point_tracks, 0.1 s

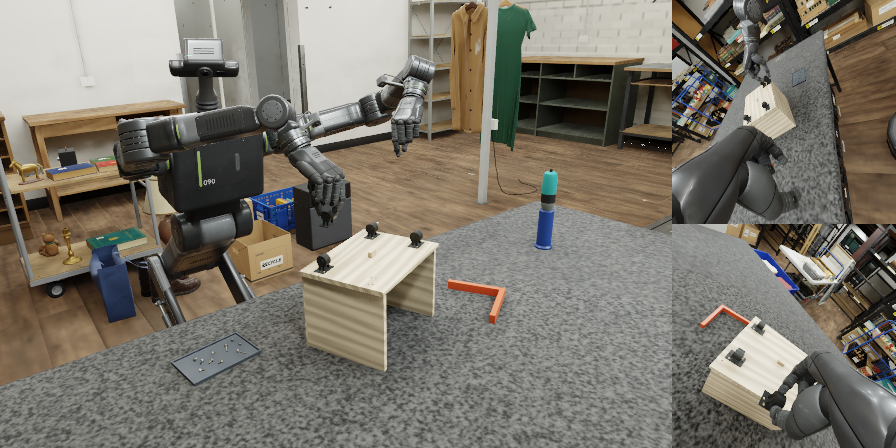R -17 -26 1071, 4 93 36, 82 17 -54, 8, tips 16 29 124, 16 61 125, 6 45 63, -10 43 56, -22 42 51. L 176 -201 1401, 4 93 36, 42 -34 84, 22, tips 15 -21 124, 15 -72 126, 7 -44 74, -10 -40 66, -22 -39 59. Base. Camera 600, -4 -93 -35
0: (323.9, 153.4, 1.028)
1: (321.1, 209.3, 1.079)
2: (332.3, 211.5, 1.064)
3: (0.016, 0.029, 0.124)
4: (0.016, 0.061, 0.125)
5: (0.006, 0.045, 0.063)
6: (-0.010, 0.043, 0.056)
7: (-0.022, 0.042, 0.051)
10: (400.5, 103.2, 1.358)
11: (402.7, 146.7, 1.419)
12: (397.9, 150.1, 1.384)
13: (0.015, -0.021, 0.124)
14: (0.015, -0.072, 0.126)
15: (0.007, -0.044, 0.074)
16: (-0.010, -0.040, 0.066)
17: (-0.022, -0.039, 0.059)
base: (0.000, 0.000, 0.000)

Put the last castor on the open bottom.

0: (333.3, 149.6, 1.035)
1: (332.0, 205.8, 1.082)
2: (340.0, 207.2, 1.072)
3: (0.017, 0.043, 0.120)
4: (0.018, 0.049, 0.121)
7: (-0.021, 0.041, 0.051)
10: (400.4, 103.2, 1.358)
11: (402.6, 146.7, 1.419)
12: (397.8, 150.0, 1.384)
16: (-0.010, -0.041, 0.066)
